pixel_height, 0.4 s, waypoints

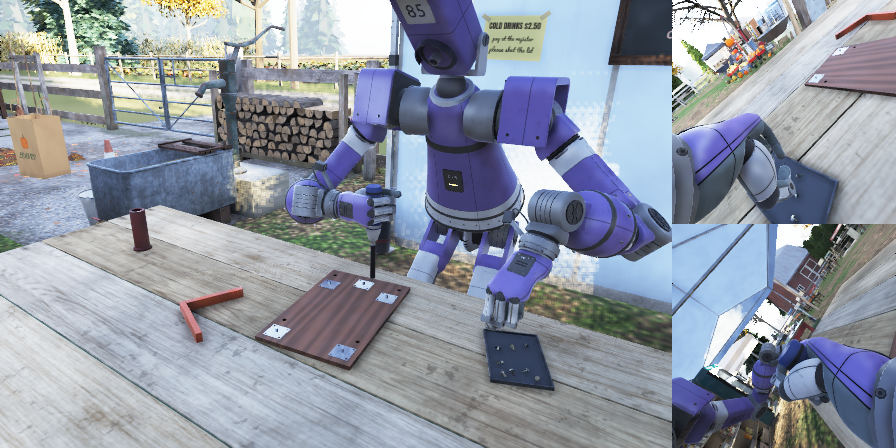R 141 296 937, 99 -5 16, 16 -1 -99, 0, tips 34 65 102, 20 38 68, 5 37 67, -9 34 61. L 285 447 686, 0 100 0, 76 0 65, 4, tips 18 -33 106, 18 -61 107, 6 -44 74, -10 -40 66. Base. Camera 498, 0 35 94, 100 0 0

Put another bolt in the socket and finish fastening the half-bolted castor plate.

R402200201500500501500t499501499i501507490m501507491r498510492 L500326051500500500501t500500500i500500500m500500500r500500500 B500500500
